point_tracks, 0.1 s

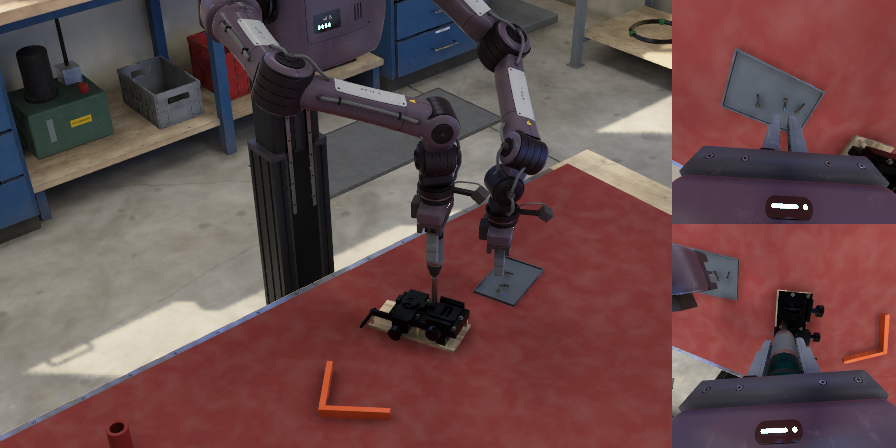R 194 51 1837, 5 83 55, -32 54 -78, 34. L 347 93 2002, 5 83 56, -26 55 -79, 9. Base. Camera 1263, -5 -83 -56
0: (434.8, 197.0, 1.771)
1: (437.5, 241.5, 1.858)
2: (431.1, 256.9, 1.816)
10: (501.0, 219.8, 1.935)
11: (497.6, 270.7, 1.990)
12: (499.2, 262.5, 2.014)
base: (0.000, 0.000, 0.000)

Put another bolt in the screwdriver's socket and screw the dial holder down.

0: (434.2, 194.0, 1.767)
1: (435.3, 243.4, 1.841)
2: (432.9, 249.1, 1.825)
10: (504.1, 228.5, 1.944)
11: (500.6, 279.0, 1.999)
12: (502.0, 270.7, 2.023)
